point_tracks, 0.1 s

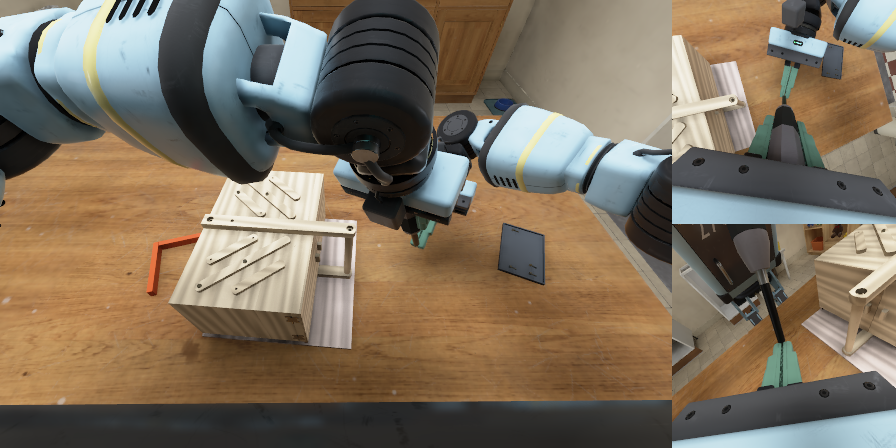R 146 29 495, -40 91 -10, -84 -32 44, 1. L 91 -12 354, 32 33 89, 85 32 -43, 29. Base. Camera 568, 0 -62 -78
0: (443.0, 178.7, 0.507)
1: (424.0, 241.7, 0.490)
2: (412.3, 237.5, 0.499)
10: (394.4, 164.4, 0.247)
11: (426.4, 219.6, 0.343)
12: (389.0, 207.5, 0.364)
base: (0.000, 0.000, 0.000)

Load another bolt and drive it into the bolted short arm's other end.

0: (442.7, 178.2, 0.505)
1: (423.4, 241.2, 0.488)
2: (412.1, 237.1, 0.497)
10: (394.2, 167.5, 0.250)
11: (414.8, 217.2, 0.353)
12: (399.6, 212.3, 0.361)
